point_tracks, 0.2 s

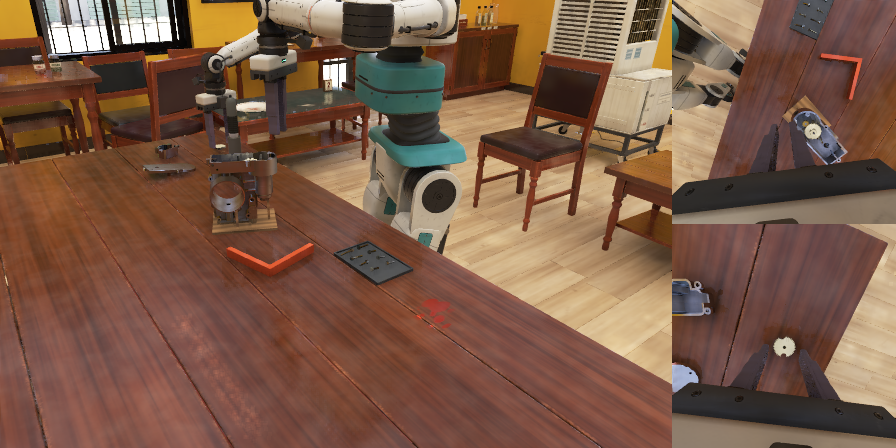R -390 -277 1747, 0 90 44, 69 -32 65, 56. L -135 -224 1200, 0 90 44, -40 41 -82, 21. Base. Camera 553, 1 -90 -44
0: (216.3, 105.8, 1.694)
1: (210.3, 143.7, 1.722)
2: (229.1, 138.8, 1.772)
10: (273.9, 73.6, 1.147)
11: (272.3, 128.7, 1.183)
12: (281.0, 124.3, 1.217)
base: (0.000, 0.000, 0.000)

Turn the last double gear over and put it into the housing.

0: (214.8, 107.9, 1.702)
1: (208.6, 145.4, 1.731)
2: (227.7, 140.7, 1.779)
10: (274.1, 73.6, 1.147)
11: (272.4, 128.7, 1.183)
12: (281.1, 124.3, 1.217)
